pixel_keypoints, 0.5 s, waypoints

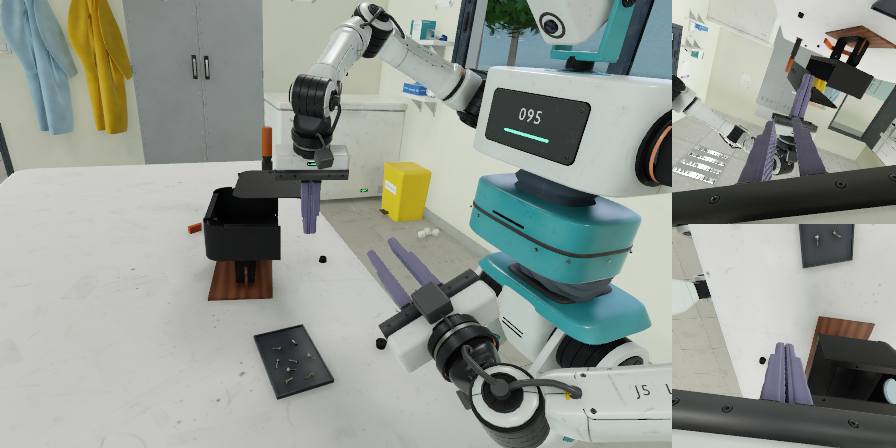R -52 3 780, -6 79 61, -99 2 -13, 1. L 72 44 573, -34 -48 81, -86 51 -5, 24. Base. Camera 1257, 6 -91 -41

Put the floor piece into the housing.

R462451511464524515457523516 L592624500
